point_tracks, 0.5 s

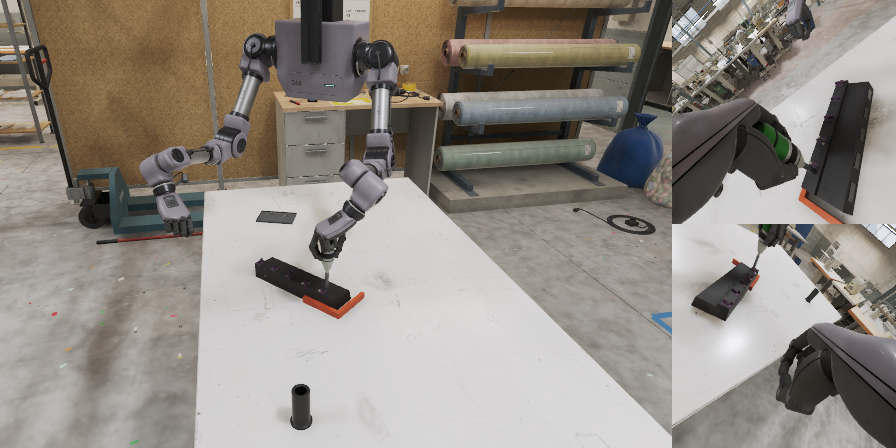R -466 39 1431, -2 89 46, 64 36 -68, 0, tips 15 41 108, 21 50 109, 5 44 70, -11 41 62, -27 38 56. L -23 83 1296, -5 89 45, 97 -5 22, 29, tips 14 -24 124, 22 -68 125, 5 -68 125, -12 -43 56, -28 -40 51. Base. Camera 831, 2 -89 -45
0: (177.6, 200.1, 1.376)
1: (181.4, 234.7, 1.438)
2: (184.2, 237.1, 1.424)
3: (0.015, 0.041, 0.108)
4: (0.021, 0.050, 0.109)
5: (0.005, 0.044, 0.070)
6: (-0.011, 0.041, 0.062)
7: (-0.027, 0.038, 0.056)
10: (328.7, 214.0, 1.241)
11: (335.2, 252.3, 1.301)
12: (318.0, 253.5, 1.290)
13: (0.014, -0.024, 0.124)
14: (0.022, -0.068, 0.125)
15: (0.005, -0.068, 0.125)
16: (-0.012, -0.043, 0.056)
17: (-0.028, -0.040, 0.051)
base: (0.000, 0.000, 0.000)

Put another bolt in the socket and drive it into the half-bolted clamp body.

0: (177.7, 200.1, 1.377)
1: (181.5, 234.6, 1.438)
2: (184.3, 237.2, 1.425)
3: (0.015, 0.042, 0.108)
4: (0.021, 0.049, 0.109)
6: (-0.012, 0.041, 0.062)
10: (328.6, 216.4, 1.245)
11: (332.6, 254.6, 1.303)
12: (320.7, 255.5, 1.296)
13: (0.018, -0.055, 0.113)
14: (0.022, -0.053, 0.121)
15: (0.004, -0.052, 0.119)
